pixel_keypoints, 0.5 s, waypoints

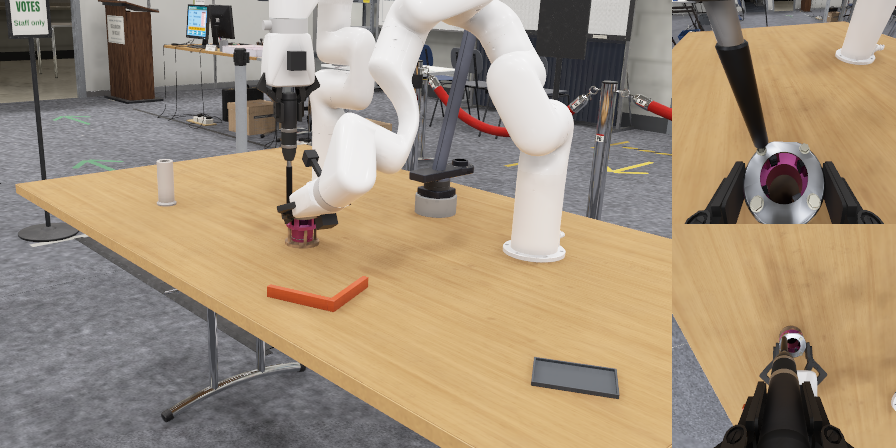R -95 -231 1542, -1 96 29, 91 -11 40, 32. L -64 -23 1581, -37 24 89, 91 -10 41, 67. Camera 510, 2 -96 -29

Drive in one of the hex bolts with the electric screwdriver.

R452242500447333504457332496 L489458500484480498453485503
